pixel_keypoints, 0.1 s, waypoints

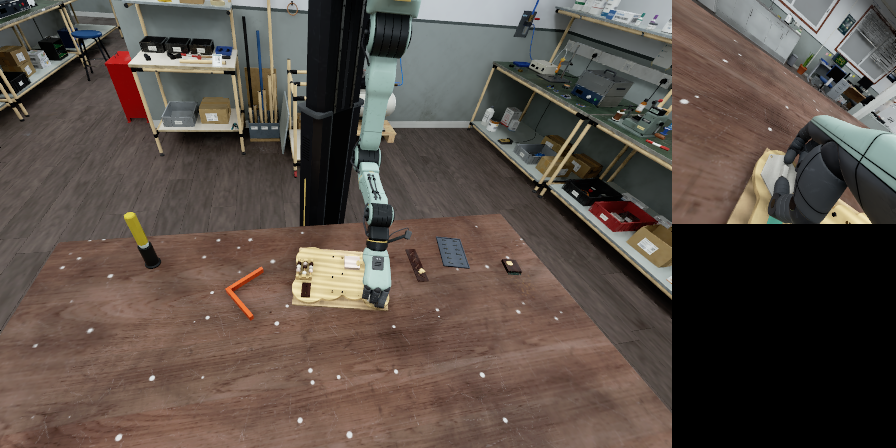R 125 229 962, -9 74 66, -3 66 -75, 12, tips 22 34 129, 23 78 131, 8 52 87, -14 49 78. Base. Camera 1592, 9 -73 -68

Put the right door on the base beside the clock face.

R545568496538601493539610500t500501500i500500500m500500503r500500502 B500500500
